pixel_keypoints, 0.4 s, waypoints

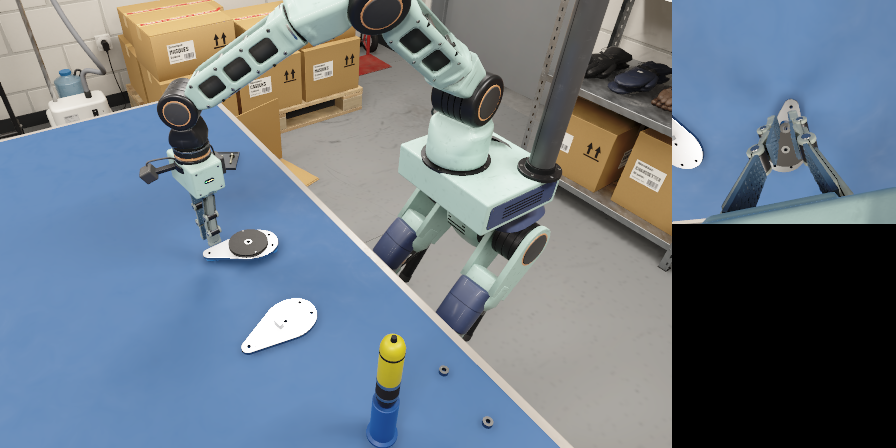R -252 17 1026, 0 76 65, -65 -49 58, 16. Camera 752, 1 -77 -64

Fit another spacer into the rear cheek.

R356454522370531521363520518
